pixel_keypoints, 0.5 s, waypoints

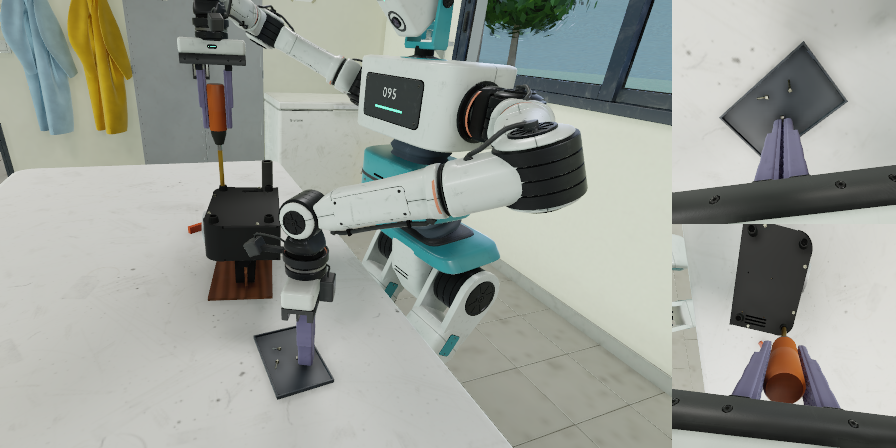R -258 -223 864, -5 91 41, -97 5 -23, 36. L -50 223 671, -3 91 40, 13 -40 91, 2. Base. Camera 1257, 6 -91 -41

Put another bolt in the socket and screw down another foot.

R380261503388349498379349507 L469558468467638487463648495 B500500500
